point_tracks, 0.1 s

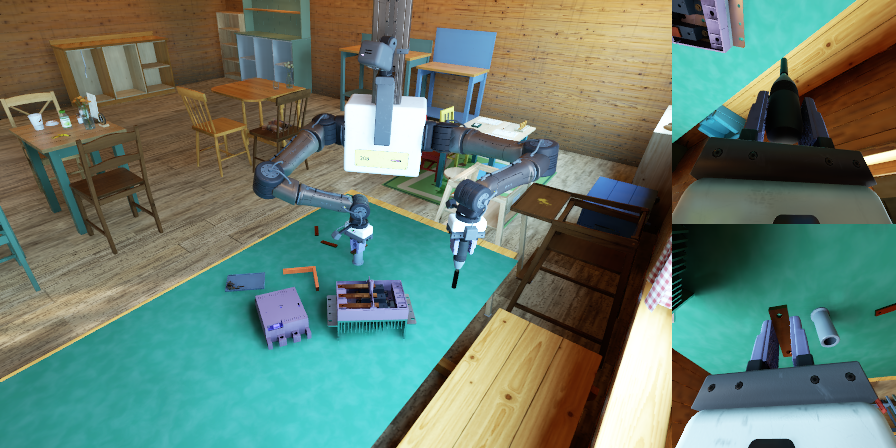R 82 88 1495, 0 85 53, -72 -37 58, 18. L 371 70 1180, 0 85 52, 100 -2 4, 37. Base. Camera 1024, 0 -85 -53
0: (357.8, 219.2, 1.431)
1: (360.7, 248.6, 1.484)
2: (353.1, 244.5, 1.506)
10: (468.0, 211.3, 1.117)
11: (470.3, 246.4, 1.181)
12: (451.3, 246.8, 1.179)
base: (0.000, 0.000, 0.000)

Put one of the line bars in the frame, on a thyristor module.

0: (364.6, 224.4, 1.395)
1: (365.1, 253.8, 1.451)
2: (361.6, 251.1, 1.465)
10: (468.2, 210.9, 1.116)
11: (464.4, 246.2, 1.180)
12: (457.6, 246.4, 1.179)
